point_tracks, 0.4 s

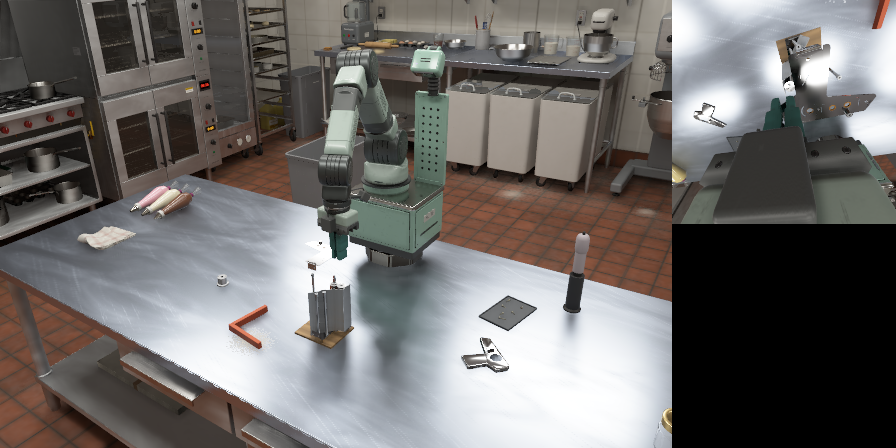R 8 74 1454, 4 90 43, -76 -25 60, 8. Camera 947, -4 -90 -43
0: (336.4, 209.0, 1.402)
1: (342.5, 253.9, 1.445)
2: (334.0, 250.8, 1.462)

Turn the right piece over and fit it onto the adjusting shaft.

0: (338.2, 215.1, 1.407)
1: (341.7, 258.9, 1.454)
2: (335.6, 256.4, 1.466)
